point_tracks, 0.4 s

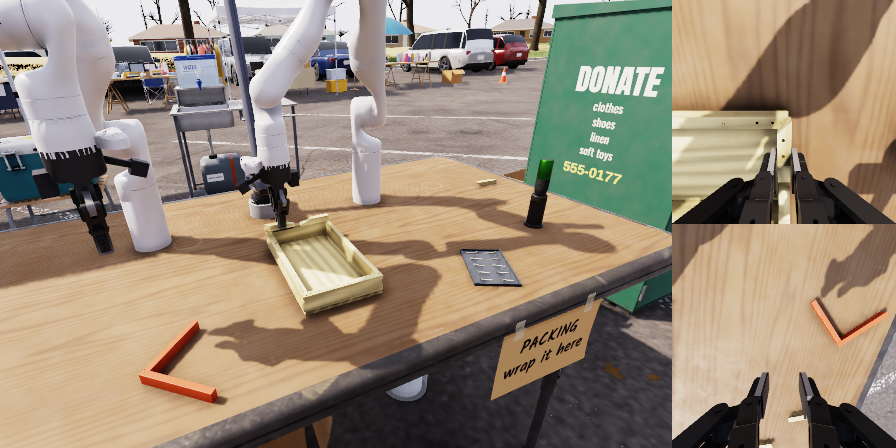R -383 19 596, 3 90 43, 60 33 -73, 33. L -142 -15 934, 4 90 43, -39 -38 84, 13. Camera 460, -4 -90 -43
0: (74.9, 163.3, 0.544)
1: (98.1, 229.3, 0.615)
2: (102.2, 240.7, 0.576)
10: (274.3, 171.8, 0.882)
11: (277.8, 214.6, 0.948)
12: (281.2, 219.4, 0.920)

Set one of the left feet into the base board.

0: (74.9, 163.3, 0.544)
1: (98.1, 229.3, 0.615)
2: (102.1, 240.7, 0.576)
10: (275.0, 174.1, 0.886)
11: (279.1, 217.5, 0.946)
12: (281.1, 220.4, 0.929)
